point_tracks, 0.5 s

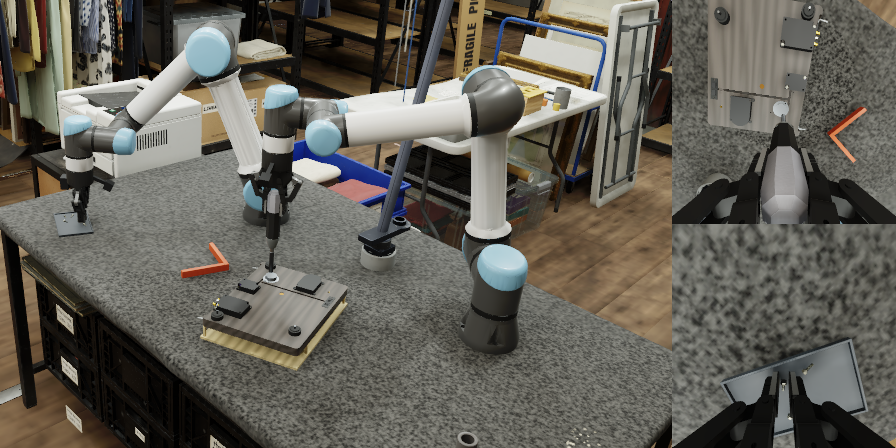R -756 -31 2167, -11 89 44, 7 45 -89, 10. L -153 -47 1804, -9 89 44, -97 -19 18, 32. Camera 1032, 9 -89 -44
0: (79.1, 175.7, 2.114)
1: (82.2, 210.5, 2.181)
2: (79.8, 215.0, 2.154)
10: (276.3, 158.9, 1.752)
11: (263.5, 202.2, 1.809)
12: (283.5, 206.0, 1.800)

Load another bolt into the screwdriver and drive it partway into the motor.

0: (79.0, 175.7, 2.114)
1: (82.2, 210.5, 2.181)
2: (79.8, 215.0, 2.154)
10: (276.2, 158.6, 1.754)
11: (265.4, 202.3, 1.810)
12: (281.6, 205.3, 1.802)
